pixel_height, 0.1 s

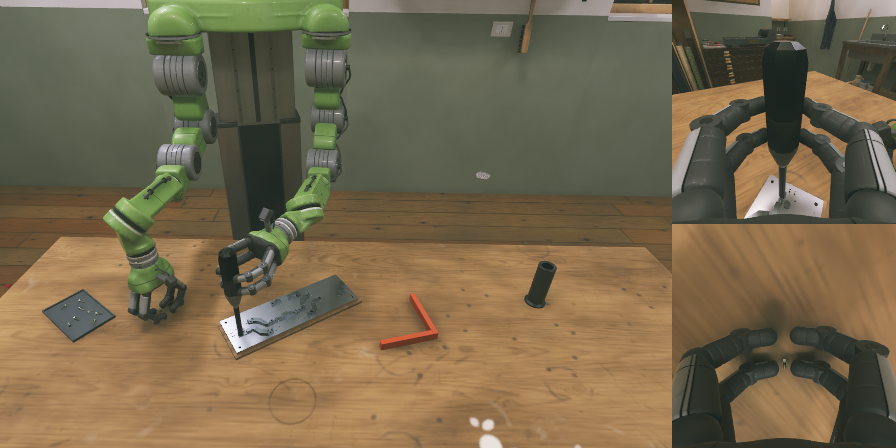R -393 716 704, 9 99 -6, -53 0 -85, 10, tips 18 -13 130, 18 13 131, -18 14 131, -18 -13 131. L -197 543 628, -52 12 -85, -85 1 52, 27, tips 18 21 146, 18 -22 146, -18 -22 145, -18 21 146. Base. Camera 717, 1 55 84, 100 -1 0

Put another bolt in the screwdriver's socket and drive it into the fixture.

R163313001500500500499t500500500i500500500m500501500r500499500 L232281168501500500486t500470485i500542477m500540478r500457473
